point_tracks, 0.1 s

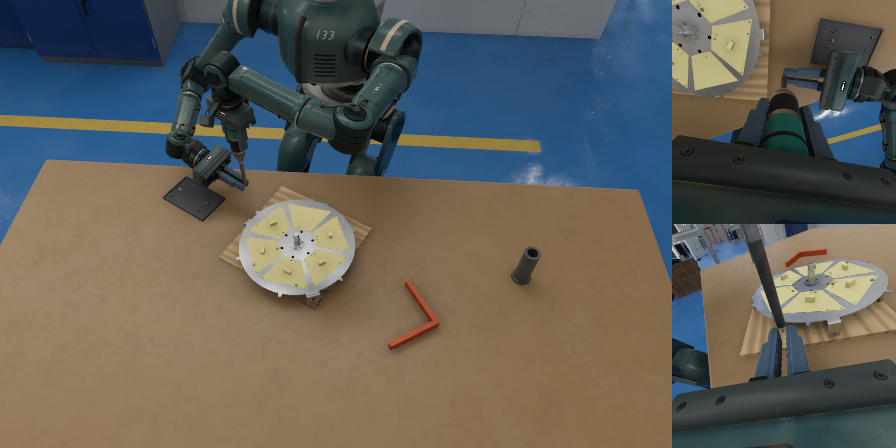R -250 -106 1457, 85 52 -10, -49 70 -52, 8. L -240 -200 1323, 0 61 80, -78 -50 38, 36. Base. Camera 1173, 0 -61 -80
0: (203.9, 160.2, 1.470)
1: (244.1, 179.6, 1.464)
2: (238.0, 186.5, 1.450)
10: (227.9, 101.5, 1.228)
11: (227.4, 135.3, 1.334)
12: (243.8, 145.5, 1.313)
base: (0.000, 0.000, 0.000)

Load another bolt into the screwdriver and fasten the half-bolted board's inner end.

0: (202.1, 158.7, 1.469)
1: (242.6, 178.0, 1.466)
2: (235.7, 185.8, 1.450)
10: (228.1, 100.3, 1.222)
11: (229.5, 135.5, 1.326)
12: (242.1, 143.3, 1.310)
